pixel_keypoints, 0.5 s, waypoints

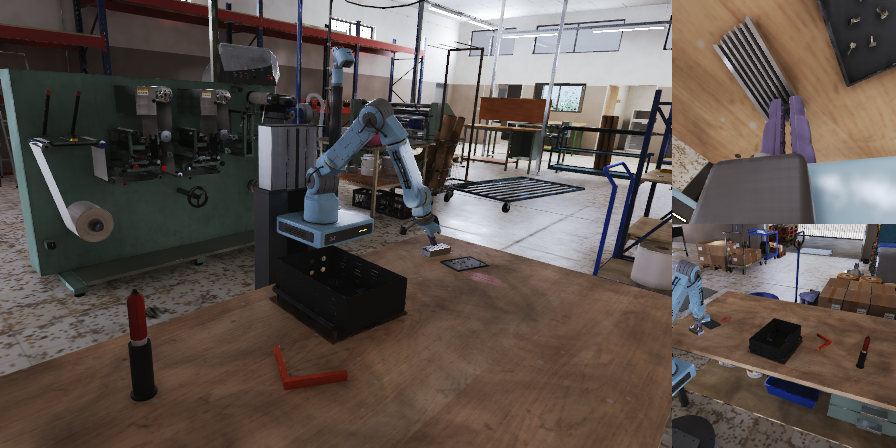R 368 67 1636, 37 86 34, 20 28 -94, 6. Base. Camera 559, 4 -96 -28

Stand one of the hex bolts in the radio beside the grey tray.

R585483507596524499596525505 B500500500
